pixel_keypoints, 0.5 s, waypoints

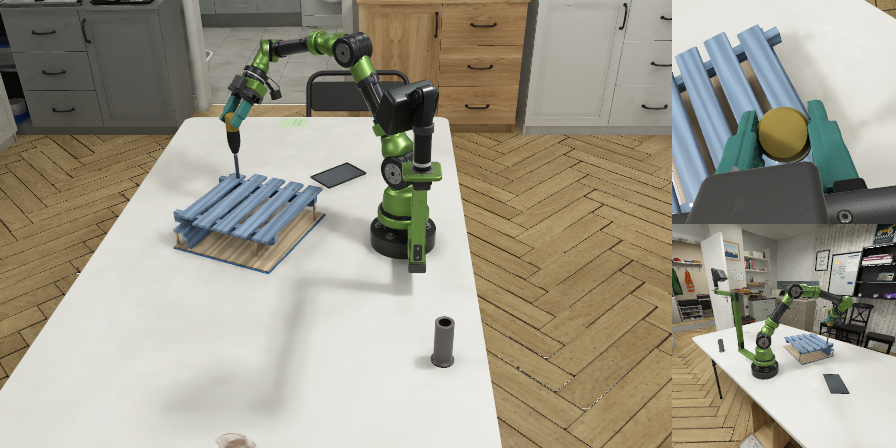R -285 -280 1827, -47 88 -6, -72 -34 61, 36. Camera 971, -3 -85 -52

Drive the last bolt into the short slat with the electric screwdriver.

R414279497394338504390335492
